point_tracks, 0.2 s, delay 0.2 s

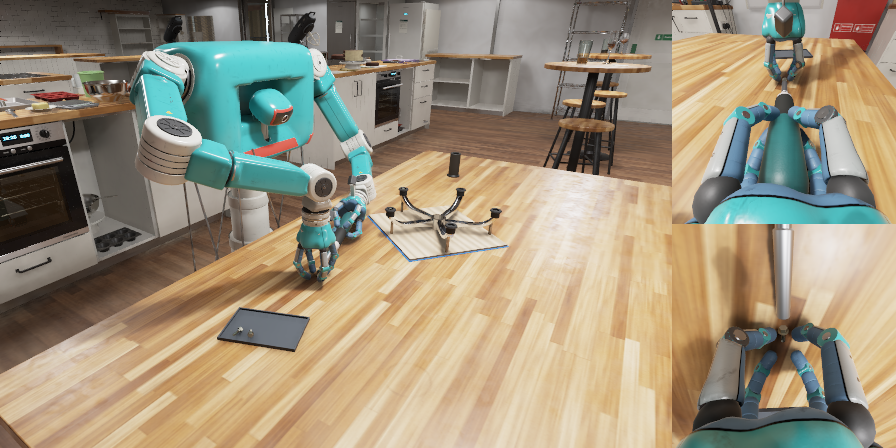R -44 110 971, -1 91 40, 44 36 -82, 27, tips 0 -20 123, 21 0 123, 0 20 123, -21 0 123. L 17 12 1123, -31 55 -77, -72 -67 -19, 24, tips 0 16 123, 15 0 122, 0 -22 122, -23 0 122. Base. Camera 512, 0 -91 -41
0: (314.8, 223.2, 0.922)
1: (311.4, 266.9, 0.990)
2: (319.9, 276.5, 0.951)
3: (0.000, -0.020, 0.123)
4: (0.021, 0.000, 0.123)
5: (0.000, 0.020, 0.123)
6: (-0.021, 0.000, 0.123)
10: (353.9, 203.7, 1.216)
11: (335.2, 221.8, 1.119)
12: (347.3, 233.2, 1.128)
13: (0.000, 0.016, 0.123)
14: (0.015, 0.000, 0.122)
15: (0.000, -0.022, 0.122)
16: (-0.023, 0.000, 0.122)
base: (0.000, 0.000, 0.000)

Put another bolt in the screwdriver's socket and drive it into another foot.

0: (315.0, 223.4, 0.923)
1: (311.5, 267.1, 0.991)
2: (320.1, 276.7, 0.952)
5: (0.000, 0.021, 0.123)
10: (354.0, 203.4, 1.215)
11: (337.3, 223.4, 1.120)
12: (345.3, 230.9, 1.126)
13: (-0.001, -0.002, 0.112)
14: (-0.009, -0.003, 0.106)
15: (-0.004, 0.011, 0.099)
16: (0.009, -0.003, 0.101)
